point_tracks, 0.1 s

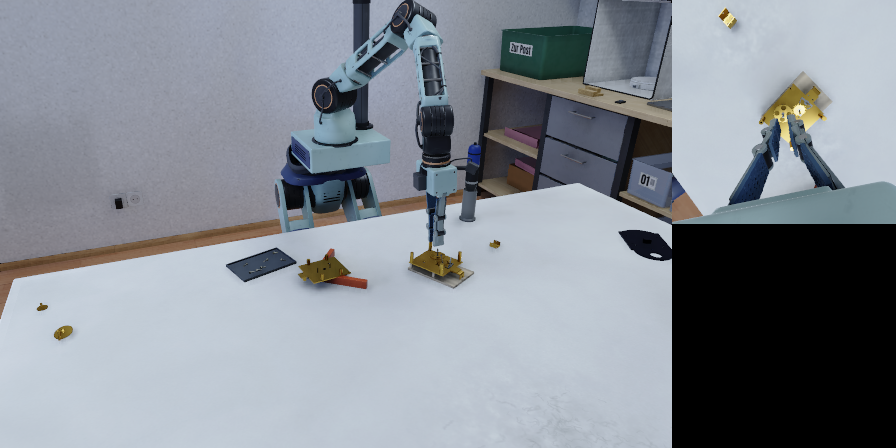R 241 28 1284, 7 91 42, 27 38 -88, 15. Base. Camera 663, -1 -90 -43
0: (435.1, 188.0, 1.234)
1: (431.7, 231.6, 1.299)
2: (438.0, 237.4, 1.268)
base: (0.000, 0.000, 0.000)

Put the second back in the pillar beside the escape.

0: (435.5, 184.5, 1.229)
1: (432.0, 228.4, 1.294)
2: (438.4, 234.3, 1.263)
